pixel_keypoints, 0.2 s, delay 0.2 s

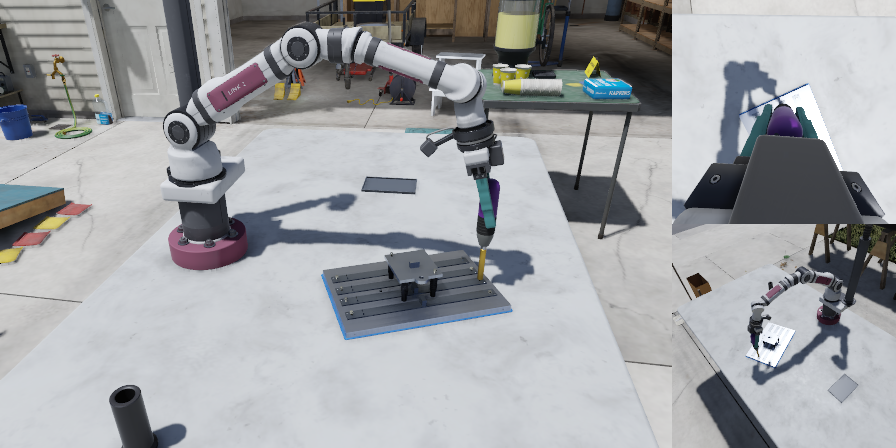R 282 -16 957, 29 88 38, -28 46 -84, 34. Camera 1355, -3 -89 -46

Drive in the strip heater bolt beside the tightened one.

R640399503652481498651497507
